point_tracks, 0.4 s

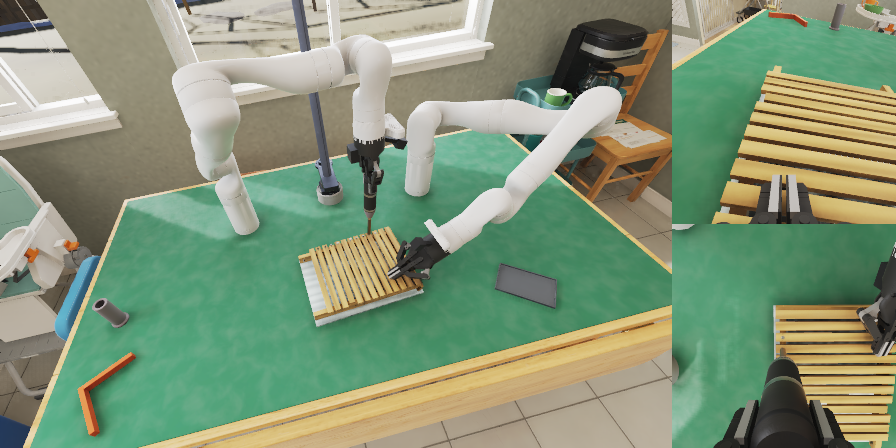R 92 -115 828, 9 68 72, 28 68 -68, 36. L 169 134 857, -78 58 25, -38 -74 55, 3. Camera 795, -10 -69 -72
0: (368.3, 141.3, 0.741)
1: (365.4, 174.4, 0.847)
2: (372.7, 186.6, 0.809)
10: (432.5, 246.9, 0.827)
11: (393.8, 267.7, 0.863)
12: (397.8, 274.5, 0.850)

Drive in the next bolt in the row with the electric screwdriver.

0: (368.1, 143.2, 0.745)
1: (366.0, 176.8, 0.848)
2: (372.1, 187.0, 0.816)
10: (432.3, 247.4, 0.829)
11: (393.3, 267.5, 0.867)
12: (398.0, 275.5, 0.852)
